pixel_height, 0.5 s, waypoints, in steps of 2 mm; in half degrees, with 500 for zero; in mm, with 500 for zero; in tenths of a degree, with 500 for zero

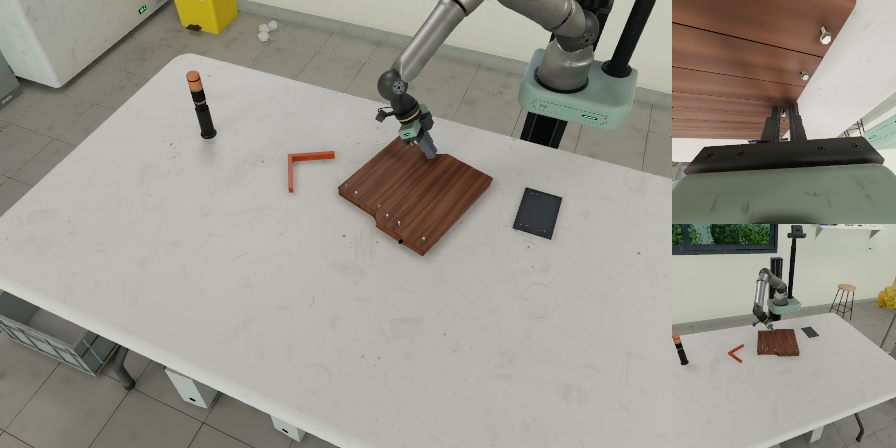R 229 1043 1107, 50 84 -21, 38 0 92, 12. Base. Camera 1849, -2 77 63, 100 3 0

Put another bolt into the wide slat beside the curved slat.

R433148411500500500500 B500499500
